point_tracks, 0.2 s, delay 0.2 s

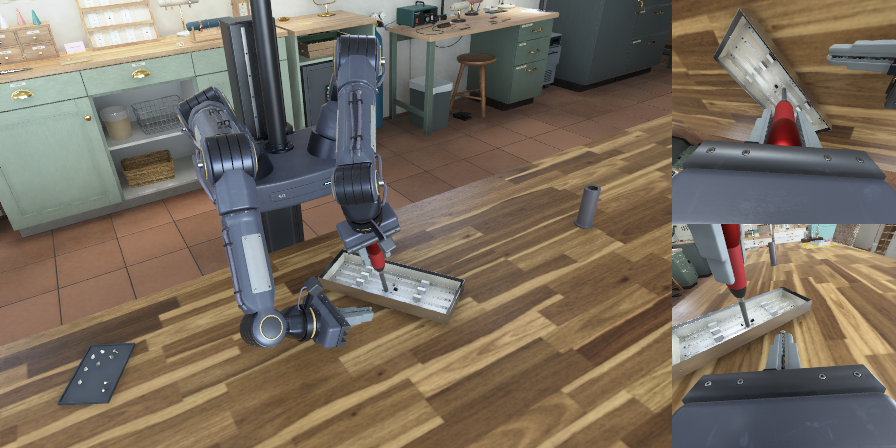R 59 183 991, 85 -1 52, 47 45 -76, 2. L 83 64 1010, 22 59 78, -91 41 -6, 35. Base. Camera 742, -6 -85 -53
0: (312.5, 320.1, 0.928)
1: (361.5, 310.2, 0.999)
2: (367.1, 316.5, 0.983)
10: (365.0, 219.4, 0.917)
11: (362.9, 259.4, 1.008)
12: (386.9, 248.3, 1.012)
base: (0.000, 0.000, 0.000)

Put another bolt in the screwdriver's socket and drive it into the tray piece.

0: (312.5, 320.2, 0.928)
1: (361.8, 310.5, 0.999)
2: (366.9, 316.3, 0.984)
10: (364.3, 206.8, 0.896)
11: (364.0, 249.1, 0.986)
12: (384.3, 240.1, 0.989)
